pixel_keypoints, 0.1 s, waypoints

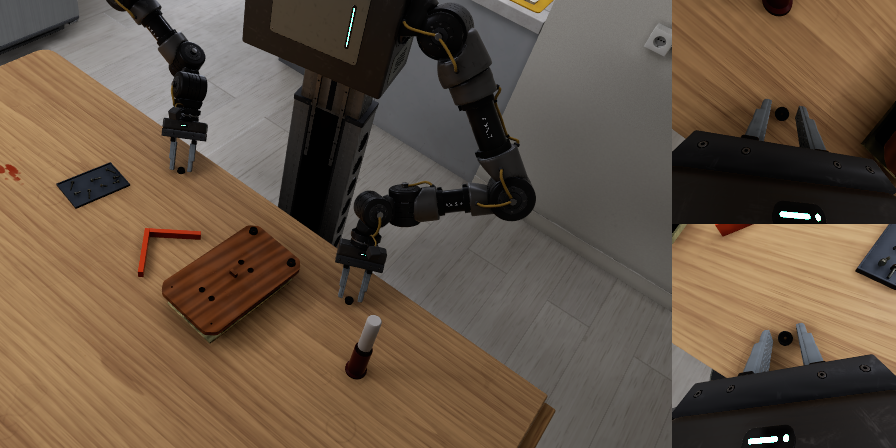R -408 -152 1727, -13 99 10, -99 -12 -11, 35. L 36 163 1525, -23 94 25, -97 -23 -2, 35. Base. Camera 1250, 17 -66 -73

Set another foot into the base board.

R350345500352414499339412501 L526531500503599500526607500 B500500499
